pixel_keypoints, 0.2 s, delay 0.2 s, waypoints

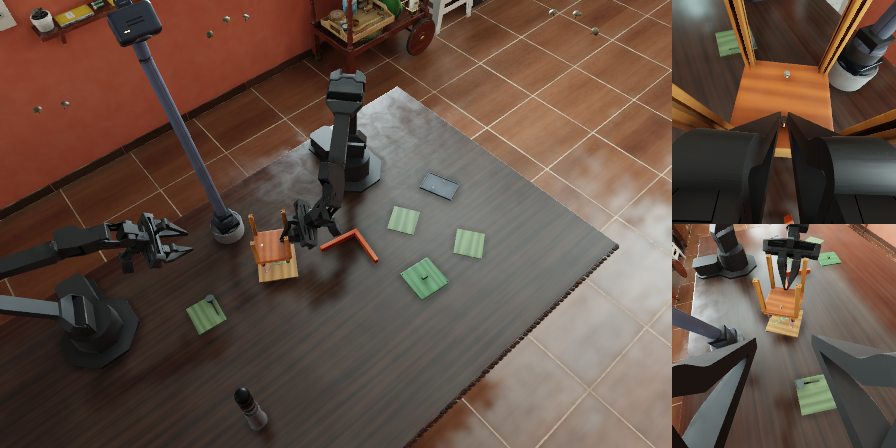R -384 47 1265, 71 10 70, 42 73 -53, 50. L -149 44 1428, -67 51 54, -18 -82 55, 6. Camera 1317, -3 -57 -82

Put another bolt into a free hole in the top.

R304520500348512498354539502 L475491501447518499448526503
